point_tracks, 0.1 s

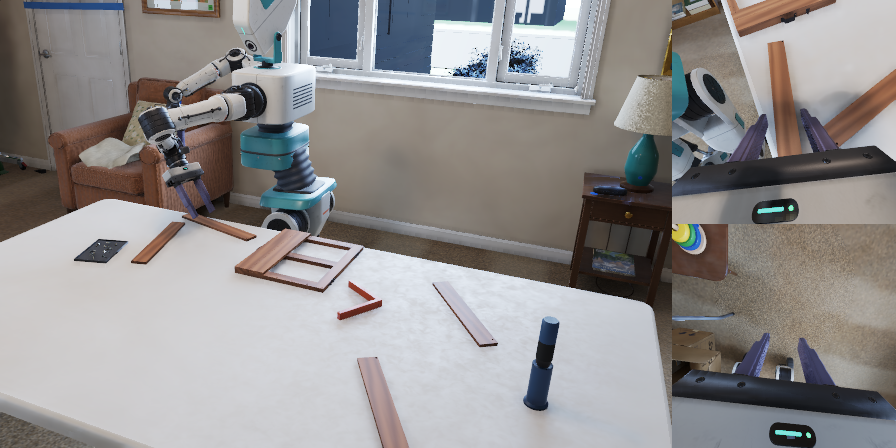R -653 -272 2492, -3 93 37, 36 -34 87, 53. L -446 -42 2024, 47 88 -5, -61 28 -74, 62. Base. Camera 767, 3 -93 -37
0: (174.5, 128.3, 2.447)
1: (171.3, 159.2, 2.461)
2: (181.6, 154.9, 2.524)
10: (185.2, 179.1, 2.030)
11: (192.2, 213.8, 1.993)
12: (211.0, 207.3, 2.054)
base: (0.000, 0.000, 0.000)

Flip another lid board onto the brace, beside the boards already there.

0: (174.5, 128.3, 2.447)
1: (171.3, 159.2, 2.460)
2: (181.6, 154.9, 2.524)
10: (184.8, 173.7, 2.023)
11: (191.8, 208.4, 1.985)
12: (210.7, 202.1, 2.046)
